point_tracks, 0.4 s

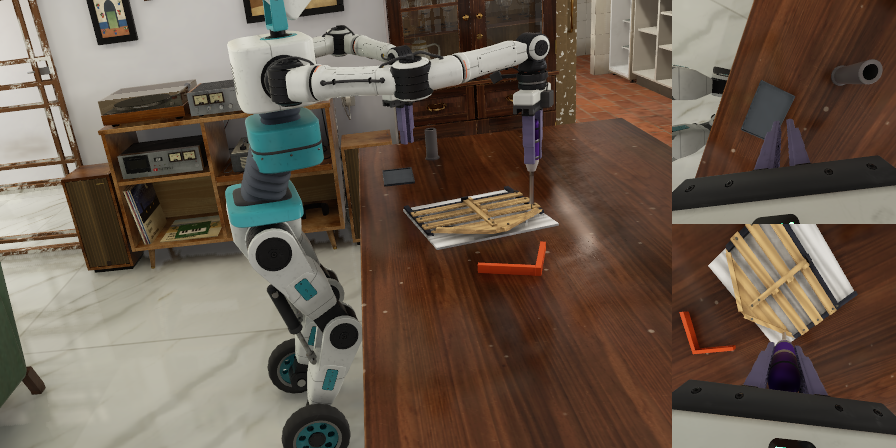R 476 -164 1568, 12 92 37, 57 -37 74, 35. L 225 -268 2057, 12 92 37, 84 -30 45, 12. Base. Camera 663, -13 -92 -37
0: (531.4, 106.1, 1.524)
1: (528.0, 158.5, 1.548)
2: (535.8, 151.9, 1.588)
10: (402.8, 101.0, 2.012)
11: (410.0, 137.2, 2.064)
12: (402.0, 139.6, 2.050)
base: (0.000, 0.000, 0.000)

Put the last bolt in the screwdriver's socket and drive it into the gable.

0: (531.6, 108.4, 1.526)
1: (530.5, 158.5, 1.562)
2: (533.4, 156.1, 1.577)
10: (402.8, 101.0, 2.012)
11: (410.0, 137.2, 2.065)
12: (402.0, 139.6, 2.050)
